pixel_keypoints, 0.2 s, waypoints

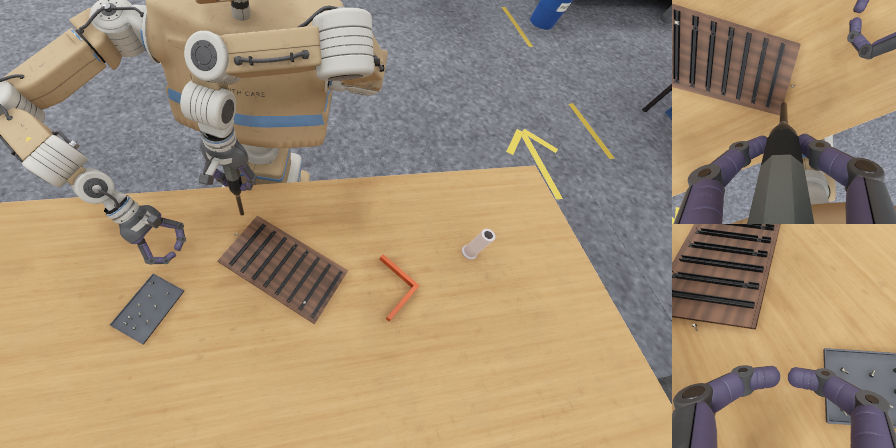R -390 72 833, 44 64 63, -41 77 -49, 6, tips 0 -11 130, 0 11 130. L -231 -91 765, -9 44 89, -97 -24 2, 23, tips 0 19 146, 0 -20 146. Base. Camera 1637, 12 -49 -86

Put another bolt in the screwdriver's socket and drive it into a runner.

R284542456318565495310583492t500500500i500500500 L387387499392435499404440499t500478490i500535482 B500499500
